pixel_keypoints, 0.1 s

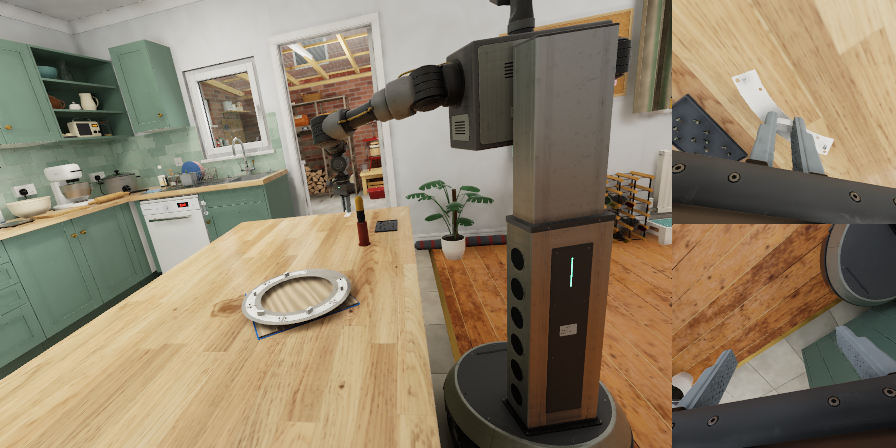R 820 -218 1388, 14 95 27, -54 31 -79, 110. L 49 -66 1463, 15 95 27, -53 -16 83, 17. Base. Camera 440, -15 -95 -28

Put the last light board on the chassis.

R686381504686419505685427504 L503439491506478487509479496 B500500562
